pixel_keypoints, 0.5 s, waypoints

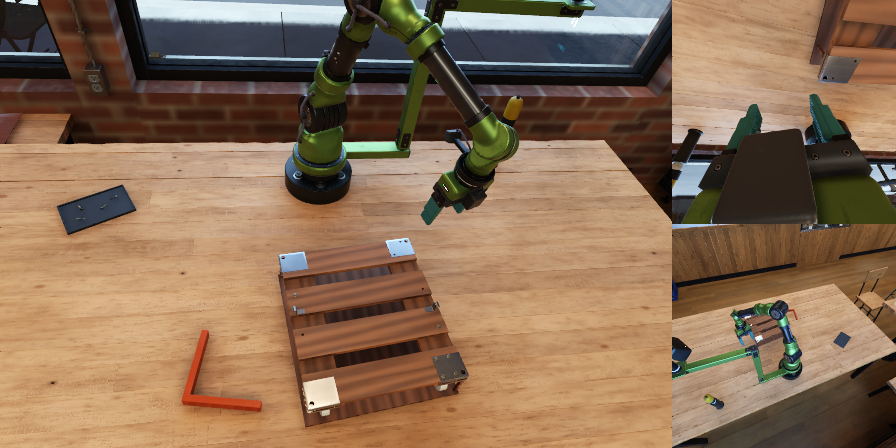R 221 -27 906, -19 49 85, -88 30 -37, 70. Camera 778, 8 -67 -74

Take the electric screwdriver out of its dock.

R645382557637434545621469525
